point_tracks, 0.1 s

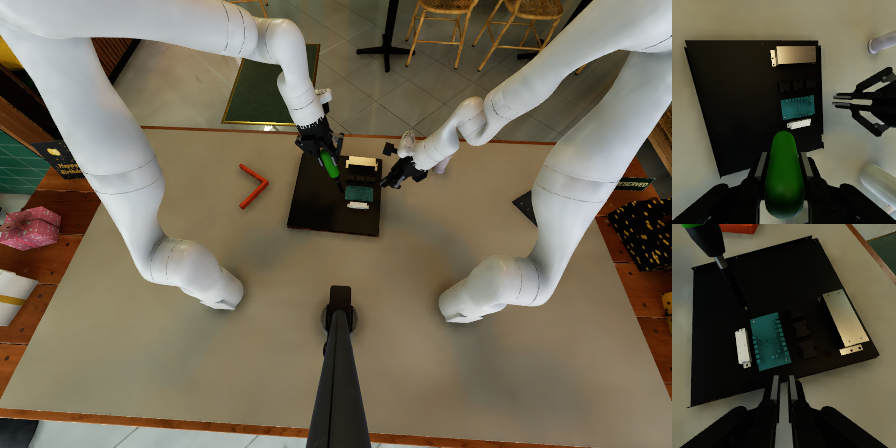R 164 -138 865, -48 30 82, 35 -80 49, 8. L -24 -184 754, 28 48 83, 93 6 -35, 32. Camera 805, 0 -45 -89
0: (413.6, 161.4, 0.767)
1: (385.3, 182.8, 0.858)
2: (387.6, 176.5, 0.872)
10: (311.1, 122.6, 0.654)
11: (335.1, 156.5, 0.745)
12: (317.9, 156.9, 0.763)

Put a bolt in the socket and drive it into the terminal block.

0: (430.2, 162.2, 0.767)
1: (401.4, 184.4, 0.861)
2: (403.9, 178.1, 0.875)
10: (330.4, 125.3, 0.643)
11: (347.4, 159.7, 0.740)
12: (332.8, 159.2, 0.751)
